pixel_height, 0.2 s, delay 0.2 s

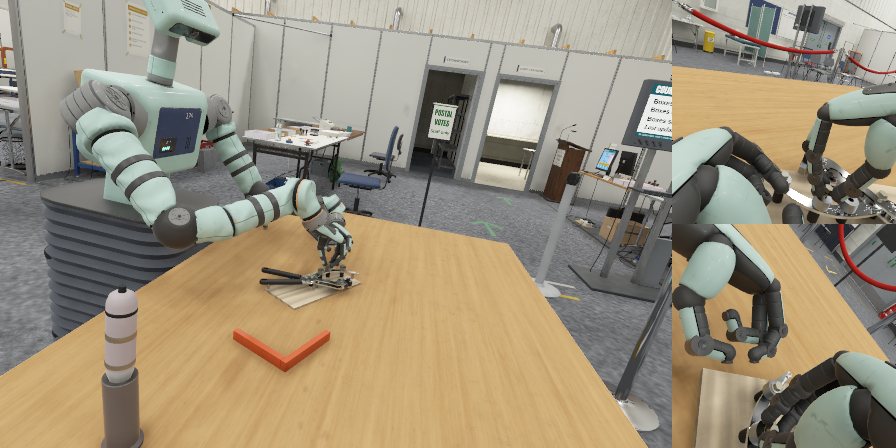R 36 399 922, -1 100 1, 99 1 12, 4, tips 12 30 104, 20 46 105, 5 48 105. L 43 395 974, -39 50 -77, -89 0 46, 5, tips 15 -27 90, 15 -52 92, 5 -36 62. Base. Camera 449, 4 30 95, 99 -14 0

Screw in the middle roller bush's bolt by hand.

R328261050499566499496t501503499i500497499m500499499 L331252055500500500499t500500500i500500500m500500500 B500500500
